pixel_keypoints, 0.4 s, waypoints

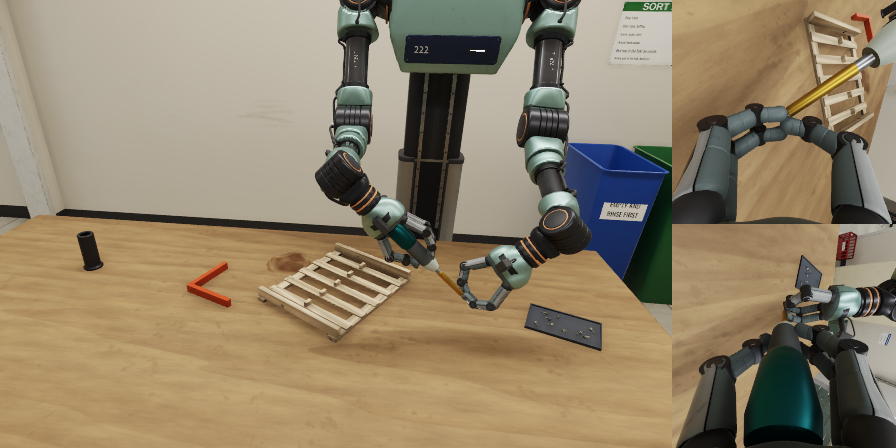R 172 64 862, 71 67 21, 69 -60 -40, 21, tips 0 -20 145, 12 19 146, -12 17 146. L 265 152 895, -71 60 38, -45 -79 41, 0, tips 0 5 128, 12 -5 130, -12 -3 130. Base. Camera 605, 1 -90 -43

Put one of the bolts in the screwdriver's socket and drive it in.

R543486500579551497588540504t500524489i500483493m500486495 L676561501t500499500i500501499m500502499 B500500500
